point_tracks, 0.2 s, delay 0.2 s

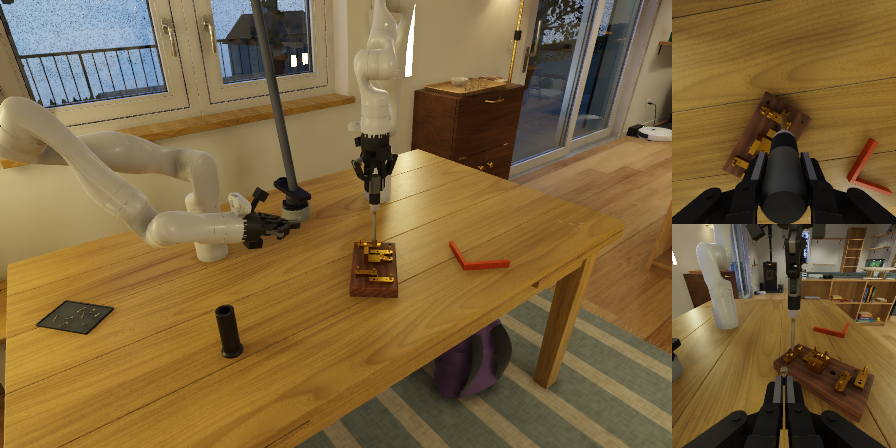R -116 1 1075, 80 -4 60, 57 37 -73, 2. L 107 -113 1158, 4 88 47, 90 -23 36, 31. Camera 687, -3 -88 -48
0: (246.9, 225.6, 1.002)
1: (288.0, 221.8, 1.082)
2: (292.1, 224.9, 1.067)
10: (374.1, 140.0, 1.101)
11: (381.7, 180.5, 1.167)
12: (365.7, 184.1, 1.148)

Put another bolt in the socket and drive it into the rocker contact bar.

0: (246.9, 225.6, 1.002)
1: (288.2, 221.9, 1.082)
2: (292.0, 224.8, 1.067)
10: (373.7, 139.9, 1.102)
11: (376.3, 181.5, 1.162)
12: (370.0, 182.9, 1.154)
